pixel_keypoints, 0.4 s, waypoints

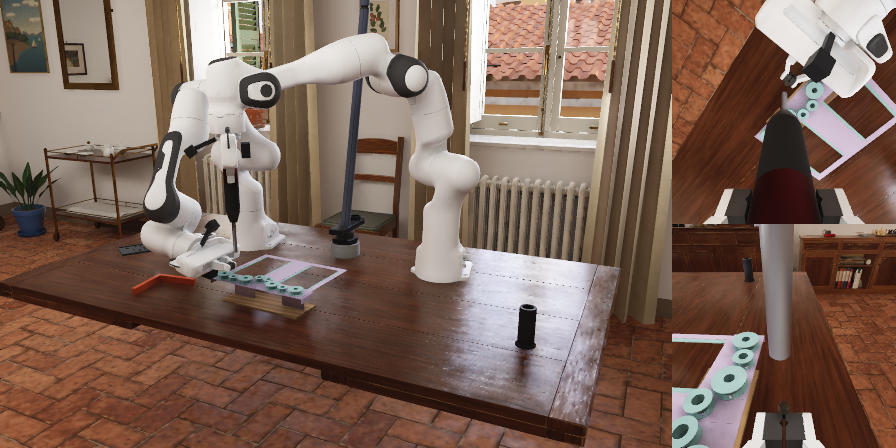R -280 110 1601, 87 30 -39, -46 25 -85, 2. L -264 -121 1529, 2 96 26, -17 -26 95, 37. Camera 669, -1 -96 -27

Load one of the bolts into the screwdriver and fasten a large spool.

R358540500395560498392562502 L386357502389426499389431505
